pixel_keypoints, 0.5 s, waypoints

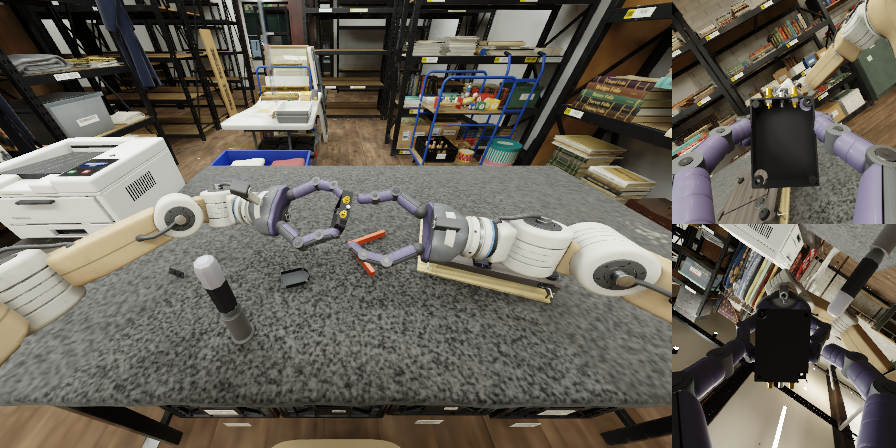R 40 -3 356, -97 -14 21, -20 91 -35, 66, tips 0 -41 146, 0 41 146. L -2 -16 347, 93 7 -37, -20 92 -34, 48, tips 0 32 146, 0 -33 146. Base. Head 0 39. Camera 1256, 0 -78 -63

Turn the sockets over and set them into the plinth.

R598511503523459509514535503t500500500 L435478499494508507501460493t500478493i500534489 B500501500
